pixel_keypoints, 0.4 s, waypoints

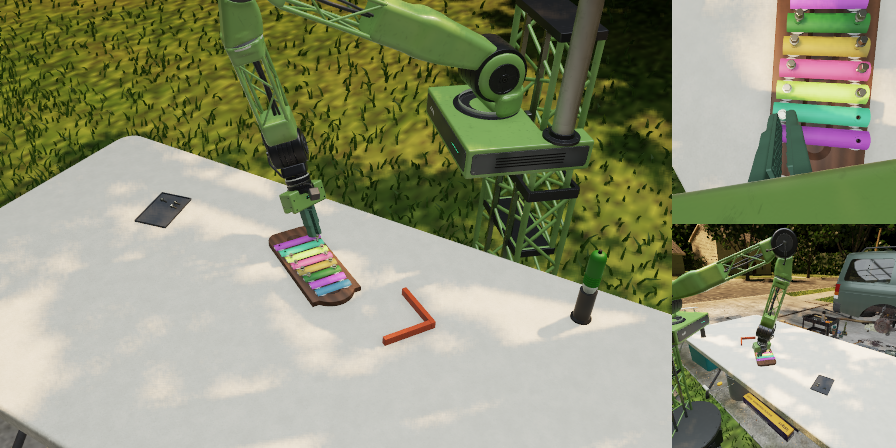R -52 34 1803, 28 92 26, -71 39 -59, 8. Base. Camera 1123, 1 -81 -59

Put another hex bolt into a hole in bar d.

R467455499482517498477521501
